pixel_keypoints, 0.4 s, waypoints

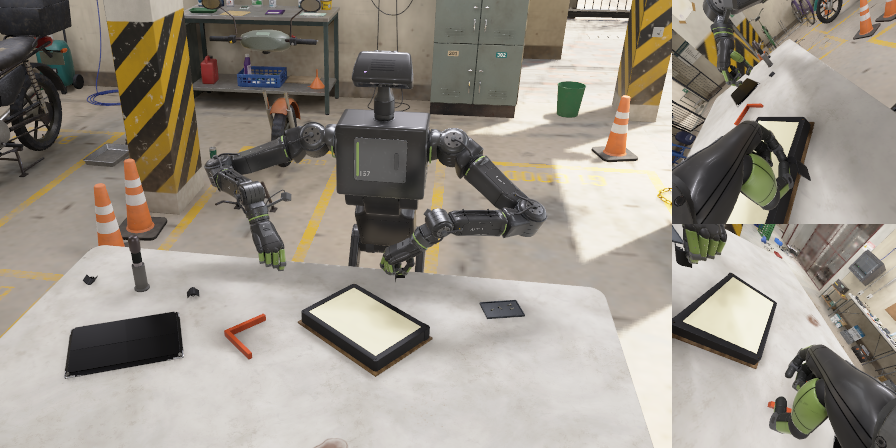R -175 125 1877, 1 88 47, 49 40 -77, 17, tips 17 24 106, 17 70 108, 6 44 74, -10 40 66, -21 39 59. L 173 153 1906, -4 87 50, 100 7 -4, 0, tips 18 -41 106, 19 -53 107, 7 -45 63, -11 -43 56, -22 -42 51. Base. Camera 1147, -1 -88 -47

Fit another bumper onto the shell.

R436509500437560498440566502t500500500i500500500m500500500r500500500l500500499 L526521533527572532521569536t501495498i501505497m500501501r500500500l501501501 B500500500
